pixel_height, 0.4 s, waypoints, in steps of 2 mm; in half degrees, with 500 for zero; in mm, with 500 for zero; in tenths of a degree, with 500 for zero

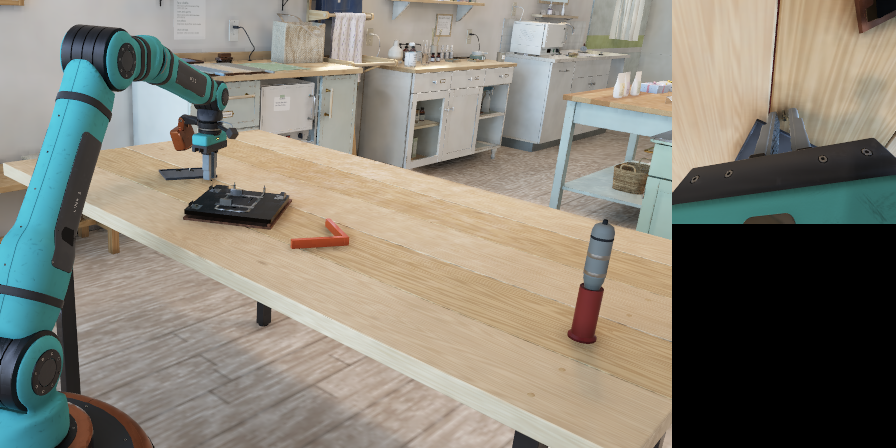R -323 520 1882, 0 100 0, -36 0 -93, 15. Base. Camera 1297, 2 32 95, 100 -7 0

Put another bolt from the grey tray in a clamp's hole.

R209176386 B500500500
